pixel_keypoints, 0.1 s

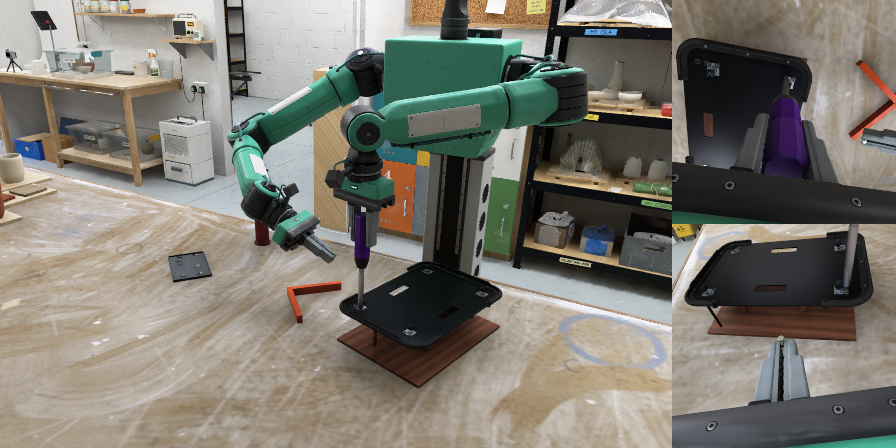R -16 71 1204, 77 60 -24, -51 33 -80, 2. L 52 25 1024, 2 91 41, -71 -27 65, 29. Base. Camera 650, 1 -92 -38

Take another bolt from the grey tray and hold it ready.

R452498500495542502488550498 L526431502523519492531523510 B500500500
